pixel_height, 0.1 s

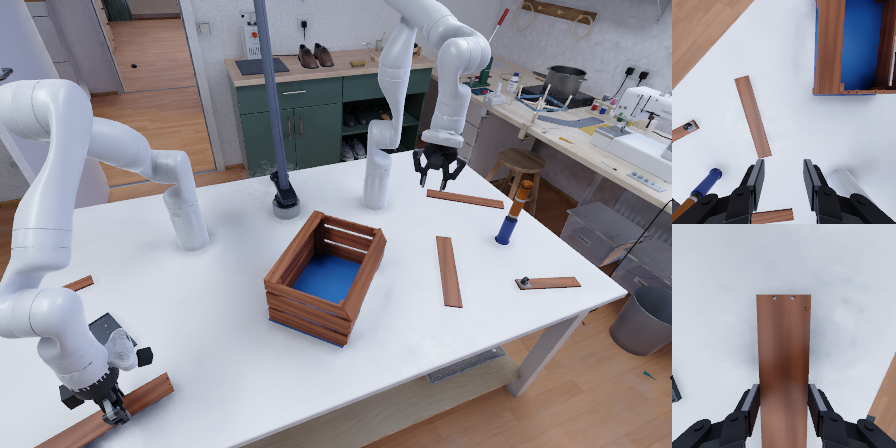R -423 752 310, 1 100 0, 61 -1 -79, 48. L 272 506 786, 0 100 0, -93 0 38, 41. Camera 807, 2 64 77, 100 -3 0

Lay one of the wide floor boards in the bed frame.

R130387084500496501490 L433180301
